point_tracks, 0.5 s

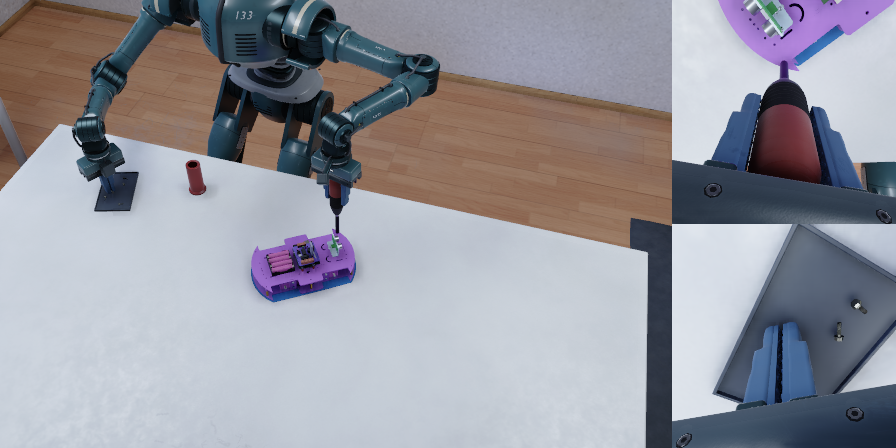R -623 -100 1925, 0 67 74, 74 -50 45, 2. L 2 -67 1690, 2 67 74, -83 -40 38, 35. Base. Camera 1378, 0 -67 -74
0: (97.6, 154.1, 1.836)
1: (105.0, 188.4, 1.920)
2: (112.0, 184.7, 1.930)
10: (335.1, 158.3, 1.601)
11: (326.4, 190.7, 1.701)
12: (345.5, 199.6, 1.680)
base: (0.000, 0.000, 0.000)

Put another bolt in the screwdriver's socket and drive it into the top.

0: (97.7, 154.4, 1.837)
1: (105.3, 188.6, 1.921)
2: (111.8, 185.2, 1.930)
10: (335.2, 159.9, 1.604)
11: (332.4, 194.8, 1.697)
12: (339.3, 198.1, 1.690)
